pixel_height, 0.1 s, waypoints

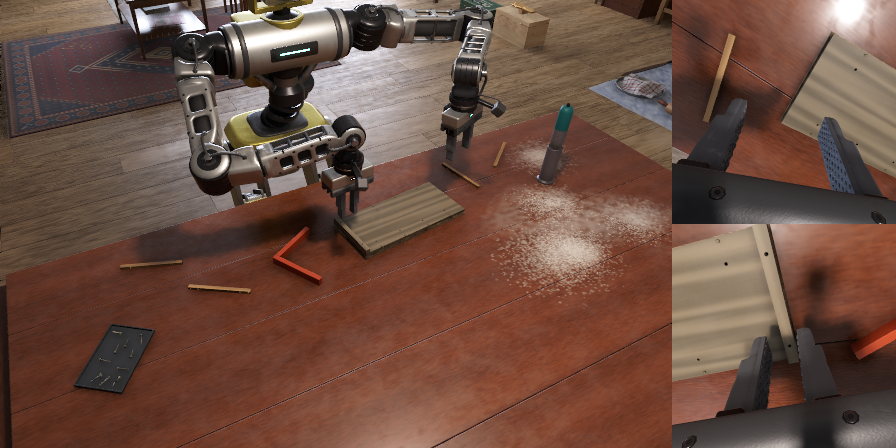R 23 791 976, 0 100 0, -84 0 -54, 22. L 305 731 1144, 5 100 2, -68 5 -73, 59. Base. Camera 880, 0 65 76, 100 1 0

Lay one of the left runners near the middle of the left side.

R347209089500499500500 L458149129499460494540 B500500500
